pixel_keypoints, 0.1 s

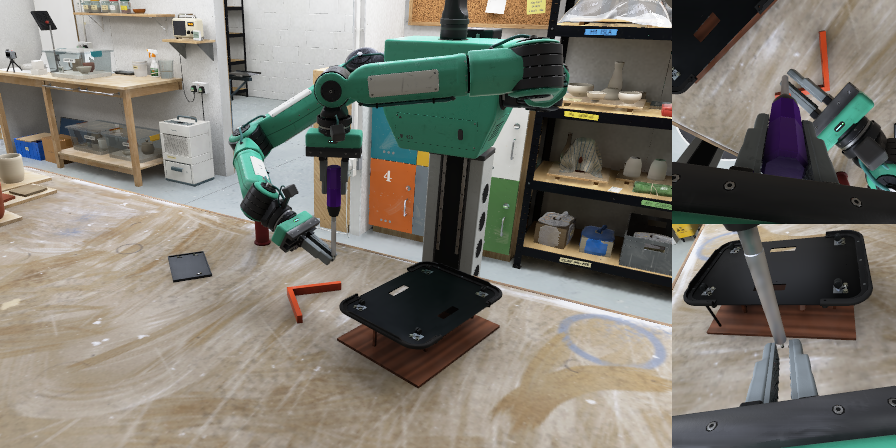R -17 73 1204, 77 60 -25, -51 33 -80, 11. L -4 -76 1139, 0 91 42, -99 -5 10, 29. Base. Camera 650, 1 -92 -38

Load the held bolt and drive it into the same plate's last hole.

R451496502493541502486549502 L500358499495442498505442500 B500500500
